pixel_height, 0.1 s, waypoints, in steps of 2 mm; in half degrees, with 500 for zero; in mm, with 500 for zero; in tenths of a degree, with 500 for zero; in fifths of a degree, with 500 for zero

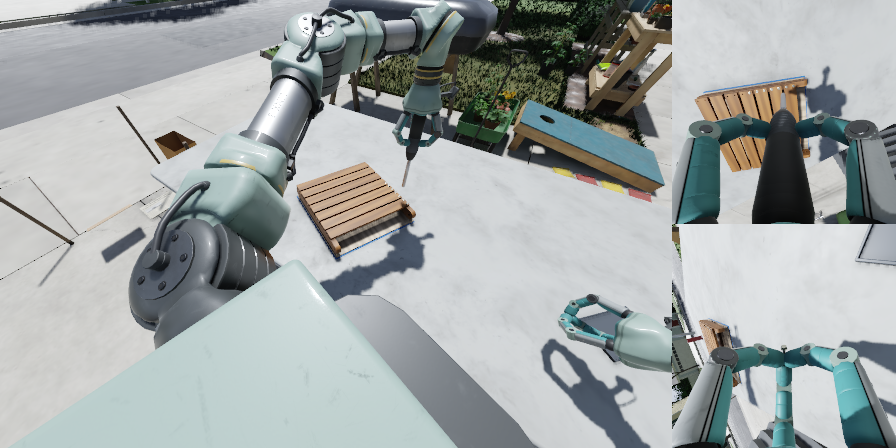R 503 510 159, -24 72 65, -20 62 -76, 0, tips 0 -8 132, 7 4 132, -7 4 133. L 213 342 568, 4 100 -8, 77 -8 -63, 28, tips 0 22 133, 19 -13 133, -18 -10 132. Base. Head 50 50. Camera 1354, 0 77 63, 100 0 0

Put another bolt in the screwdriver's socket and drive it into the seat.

R547307426539463466500t500502498i496495495m505497497 L440159512484500494485t500483488i478513483m520512484 B500500500 E499500
